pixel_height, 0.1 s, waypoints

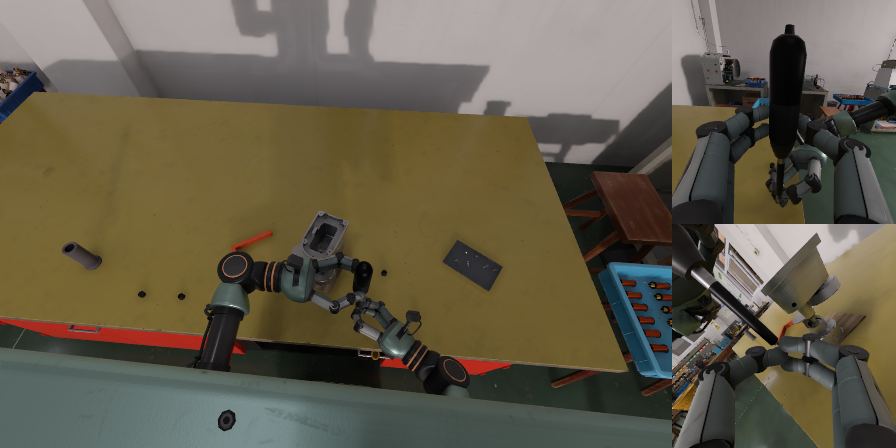R 47 691 216, -74 6 67, 55 62 55, 0, tips 0 -5 128, 12 3 129, -12 4 130. L 43 550 214, 100 0 -10, -10 0 -100, 26, tips 0 22 146, 12 -21 146, -12 -22 146. Base. Camera 824, 0 84 54, 100 0 0

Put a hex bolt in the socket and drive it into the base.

R354306135481502518500t500501499i500500500m500498499 L357283275500500500486t500476491i500520492m500520492 B500500500
